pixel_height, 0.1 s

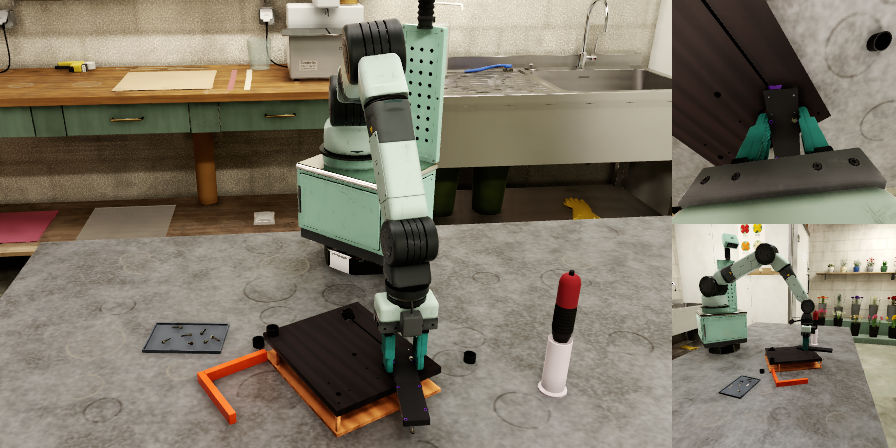R 113 648 902, 1 100 1, 99 -1 14, 41. Camera 712, 0 40 92, 100 0 0

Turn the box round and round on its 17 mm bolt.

R402361064499477500489
